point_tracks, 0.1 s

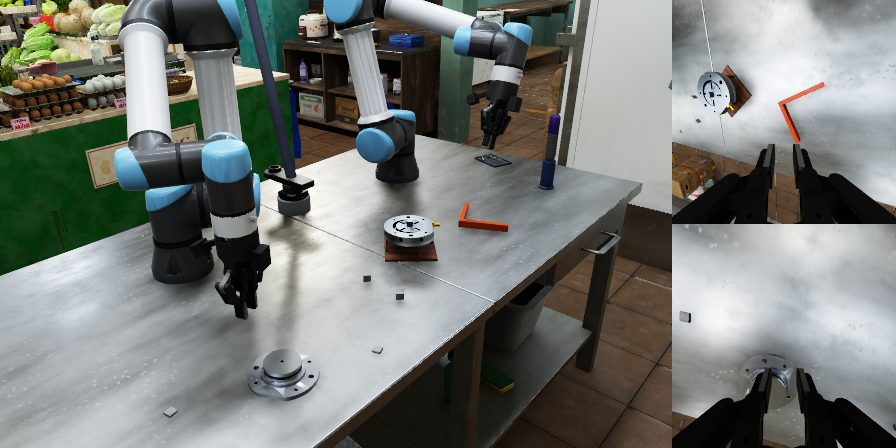R -165 142 989, 4 89 45, 37 -43 82, 28. L 413 -226 1453, -21 96 19, 68 0 73, 20. Camera 673, -4 -90 -43
0: (236.9, 243.0, 0.935)
1: (238.0, 307.9, 0.969)
2: (251.4, 293.6, 1.008)
10: (500.7, 93.8, 1.431)
11: (492.5, 139.5, 1.468)
12: (485.4, 137.8, 1.438)

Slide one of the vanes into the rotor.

0: (213.6, 255.7, 0.901)
1: (214.9, 322.8, 0.934)
2: (229.8, 307.5, 0.974)
10: (500.7, 93.8, 1.430)
11: (492.5, 139.5, 1.468)
12: (485.4, 137.8, 1.438)
